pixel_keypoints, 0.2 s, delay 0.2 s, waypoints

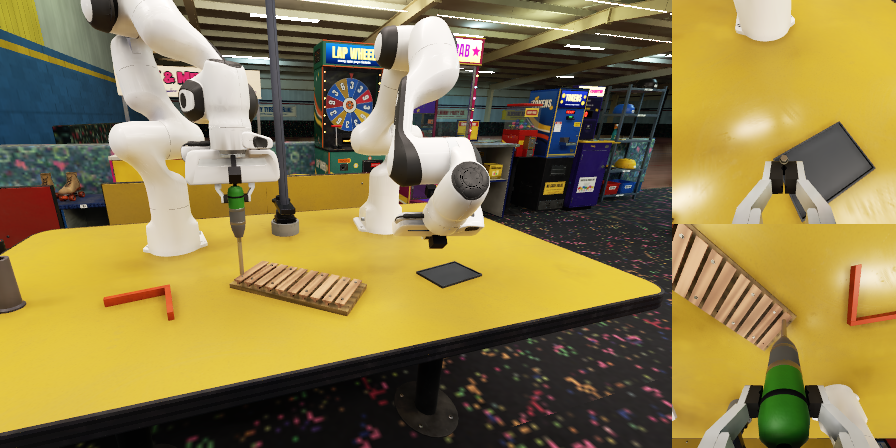R -230 -62 763, -1 95 31, -95 8 -30, 36. L 238 29 853, -1 39 92, 100 0 1, 2. Camera 401, 1 -95 -30

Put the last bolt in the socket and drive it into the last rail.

R395378499404457493395458507 L616495502585513498581514491
